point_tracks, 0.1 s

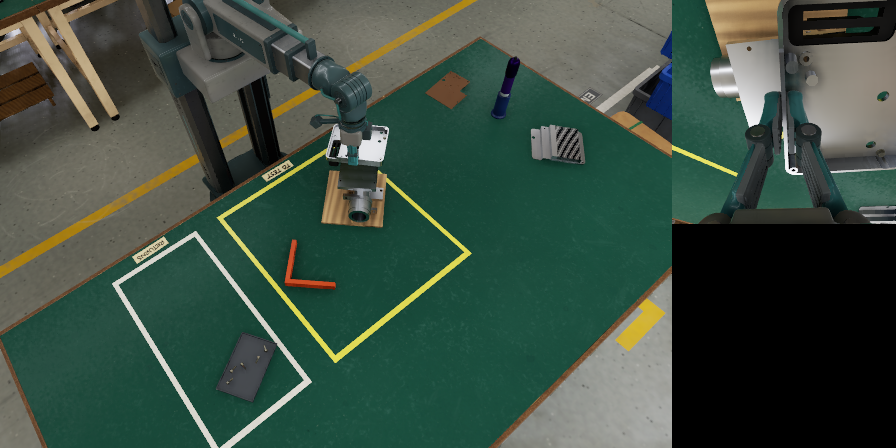R 46 -173 1316, 5 55 84, 19 -83 53, 3. Base. Camera 1185, -5 -55 -84
0: (351.6, 125.0, 1.215)
1: (351.8, 160.7, 1.310)
2: (353.3, 154.2, 1.322)
base: (0.000, 0.000, 0.000)

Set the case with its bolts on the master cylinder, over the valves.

0: (354.2, 125.8, 1.223)
1: (354.7, 160.7, 1.318)
2: (355.4, 154.9, 1.329)
